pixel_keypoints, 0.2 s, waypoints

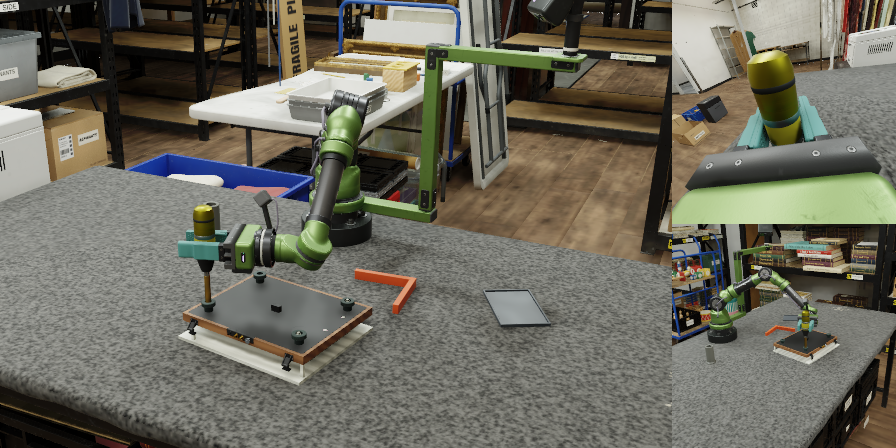R -259 35 1422, -99 -5 10, 11 -36 93, 41. Camera 731, 1 -93 -36

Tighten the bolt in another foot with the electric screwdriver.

R421536502351539505358522499
